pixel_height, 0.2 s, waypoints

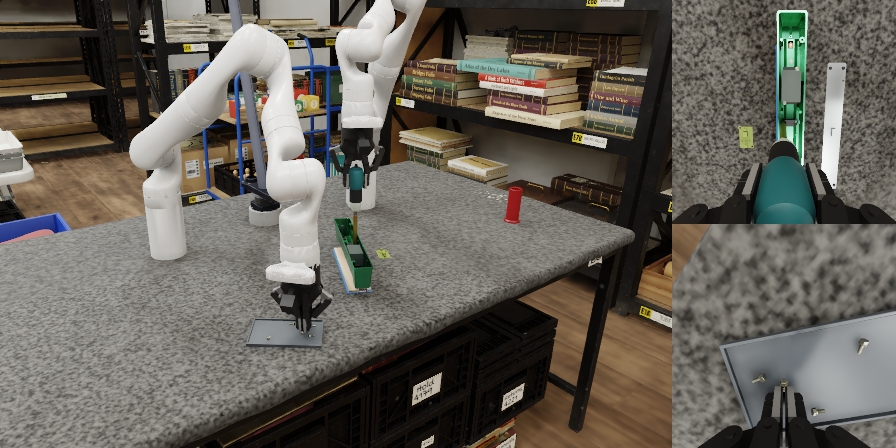R -61 599 970, 3 99 10, -97 0 23, 2. L 52 397 1293, 0 100 0, -99 0 -15, 37. Camera 628, 0 37 93, 100 -1 0

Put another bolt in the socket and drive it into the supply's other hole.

R303321026500500500498 L355178232500500499490
